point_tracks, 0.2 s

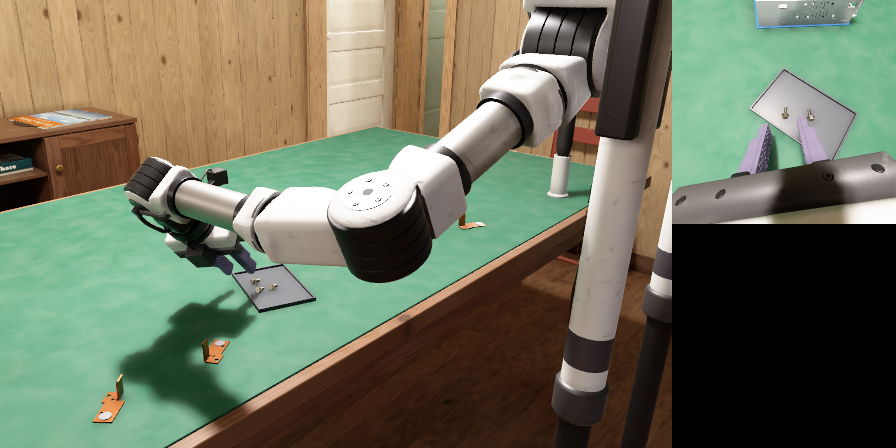R -159 68 1008, 38 53 76, 92 -8 -39, 33. Base. Camera 1224, 0 -94 -35
0: (196.7, 226.3, 0.916)
1: (223.2, 265.8, 1.018)
2: (251.2, 263.9, 0.997)
base: (0.000, 0.000, 0.000)

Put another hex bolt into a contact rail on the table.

0: (195.1, 230.9, 0.917)
1: (224.7, 263.3, 1.025)
2: (250.1, 267.9, 0.998)
